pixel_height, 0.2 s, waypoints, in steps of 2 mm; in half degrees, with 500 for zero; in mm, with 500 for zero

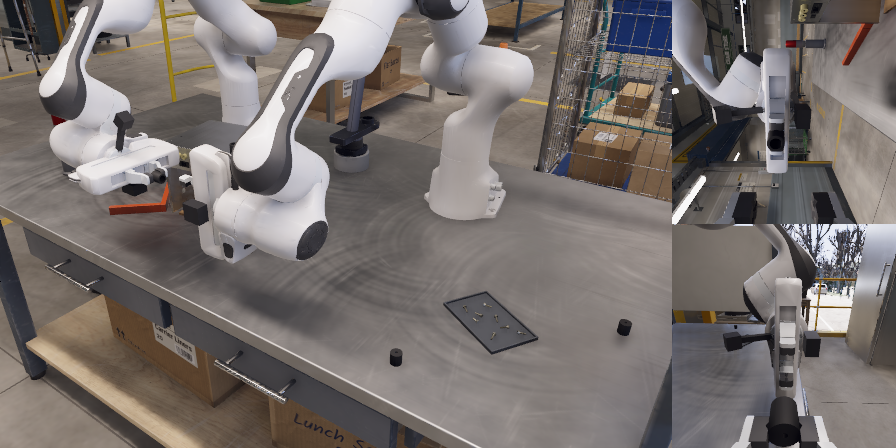R -343 441 995, 82 3 -57, -57 -2 -82, 18. L -265 451 936, -81 -1 58, -1 100 0, 36. Camera 1408, 0 48 88, 100 0 0

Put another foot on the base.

R164183480500501496482 L188193479500500500500
